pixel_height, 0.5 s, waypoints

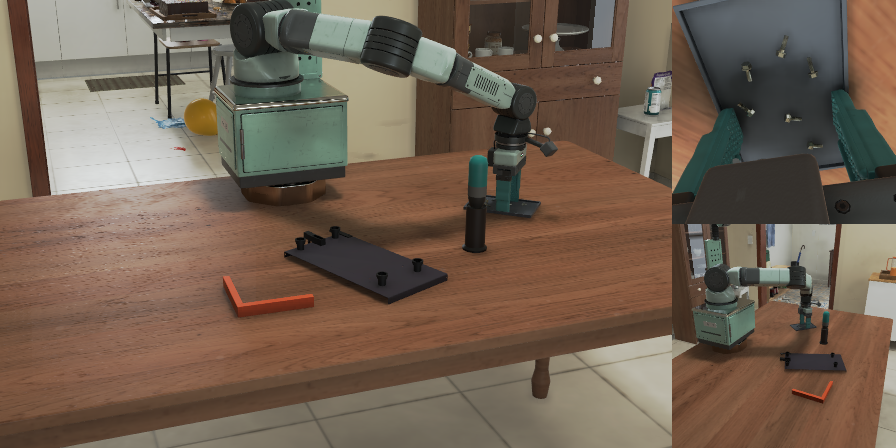R 368 663 1904, 0 100 0, 41 0 91, 71. Camera 685, 0 35 94, 100 1 0

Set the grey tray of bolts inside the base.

R507196031500500500513
